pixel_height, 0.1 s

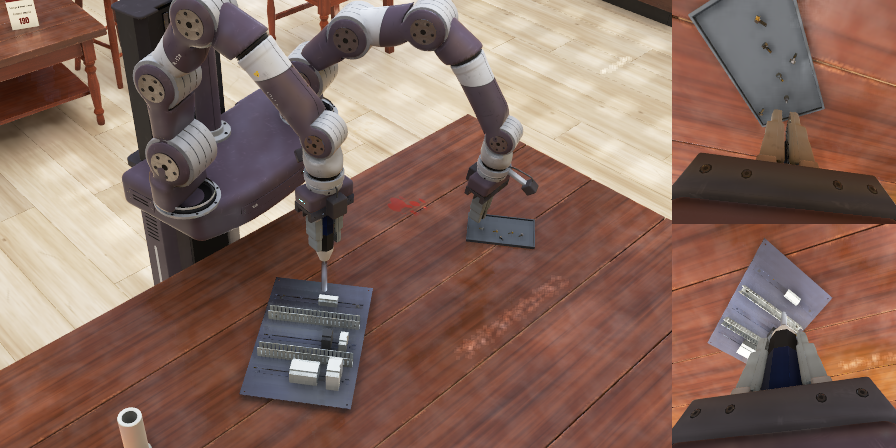R -14 1009 1179, 1 100 0, 79 0 62, 33. L 319 1176 1460, -11 99 10, -67 0 -74, 8. Base. Camera 1218, 0 64 77, 100 -1 0

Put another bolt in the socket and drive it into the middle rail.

R324236210500500500468 L477216032501499500501
